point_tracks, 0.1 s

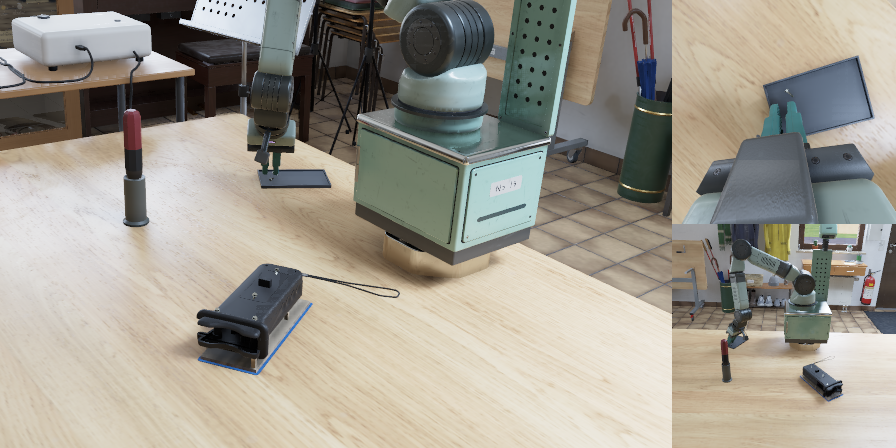R -138 -122 1765, -8 58 81, 100 3 8, 11. Camera 1405, 6 -91 -40
0: (270.6, 127.1, 1.667)
1: (262.2, 165.0, 1.764)
2: (277.0, 165.5, 1.766)

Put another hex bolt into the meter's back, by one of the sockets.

0: (261.6, 131.6, 1.660)
1: (262.7, 164.4, 1.766)
2: (277.1, 166.1, 1.761)
